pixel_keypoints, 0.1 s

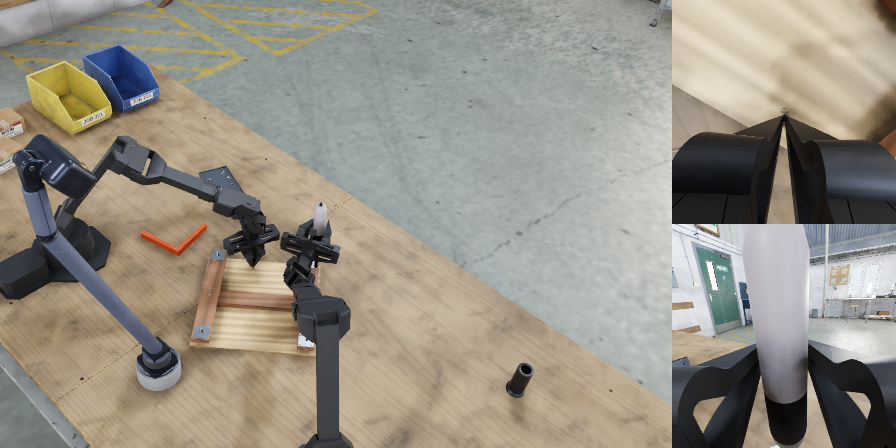R -39 -1 1672, 28 -65 71, 96 25 -15, 32. L -233 108 1775, -10 72 69, -86 28 -42, 2. Camera 1339, 10 -72 -69

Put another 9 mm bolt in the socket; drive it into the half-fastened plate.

R470544499477494499491501500 L416511500413558501418556499
